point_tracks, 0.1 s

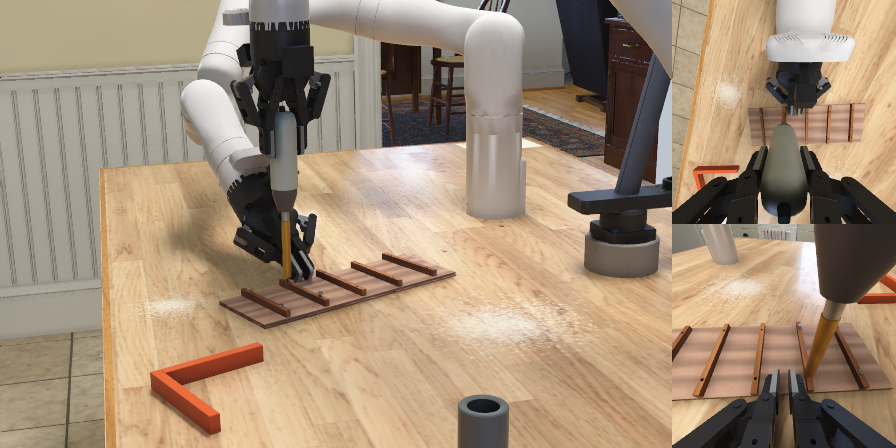R -54 54 1377, 47 72 -52, -84 17 -52, 10. L -67 -111 1295, 2 96 27, 84 -16 52, 36. Camera 450, -3 -96 -27
0: (257.8, 200.2, 1.439)
1: (305.0, 260.5, 1.385)
2: (286.0, 264.7, 1.369)
10: (279.2, 41.5, 1.263)
11: (300.9, 134.0, 1.310)
12: (263.2, 139.1, 1.281)

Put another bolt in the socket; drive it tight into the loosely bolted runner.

0: (258.4, 203.5, 1.441)
1: (305.4, 264.3, 1.387)
2: (286.5, 268.6, 1.372)
10: (279.5, 45.6, 1.264)
11: (298.5, 138.2, 1.308)
12: (267.5, 142.6, 1.284)
